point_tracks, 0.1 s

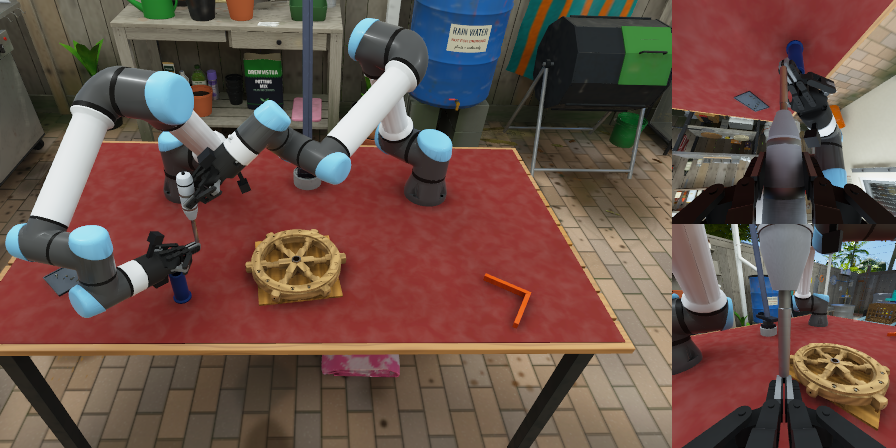R -374 64 1206, 59 -36 72, 79 42 -44, 2. L -346 -68 1120, -74 64 20, 35 62 -70, 37. Camera 1001, 4 -76 -65
0: (149.1, 268.2, 1.120)
1: (187.1, 246.1, 1.211)
2: (192.7, 249.8, 1.201)
10: (225.4, 161.2, 1.096)
11: (192.2, 201.8, 1.100)
12: (189.0, 188.0, 1.140)

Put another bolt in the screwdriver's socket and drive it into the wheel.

0: (149.0, 268.3, 1.120)
1: (187.3, 246.1, 1.210)
2: (192.4, 249.5, 1.201)
10: (225.3, 161.3, 1.096)
11: (192.0, 200.7, 1.103)
12: (189.3, 189.3, 1.137)
